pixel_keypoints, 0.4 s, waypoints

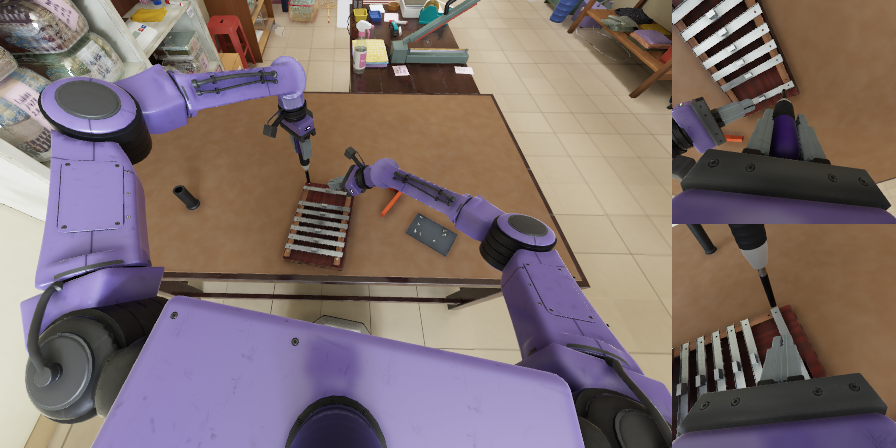R -9 -135 779, -70 2 71, 41 -80 43, 2. L -100 -220 684, 4 47 88, -69 -63 37, 31. Base. Camera 701, 0 -48 -88

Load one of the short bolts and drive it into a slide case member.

R519432523490442512494432518 L458338509461384505469395511
